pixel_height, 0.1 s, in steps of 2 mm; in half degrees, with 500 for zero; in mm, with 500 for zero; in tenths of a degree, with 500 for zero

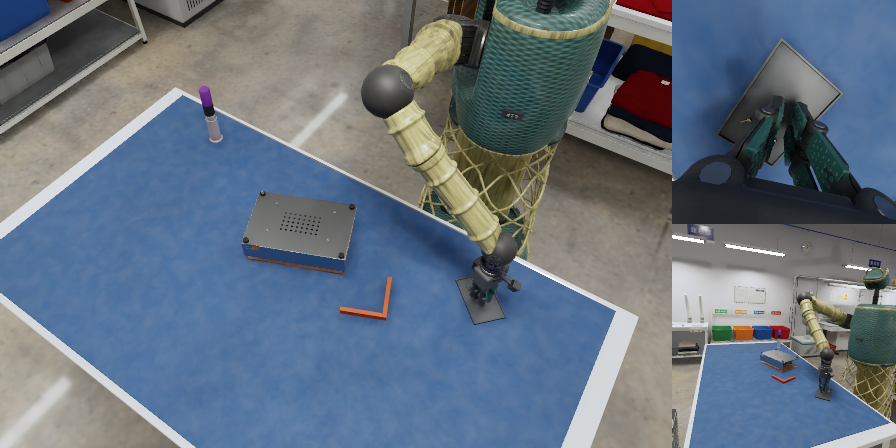R 400 1334 724, 1 100 -3, -83 0 -56, 13. Base. Camera 2132, -1 81 59, 100 1 0

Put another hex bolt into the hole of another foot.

R479294399 B500500500
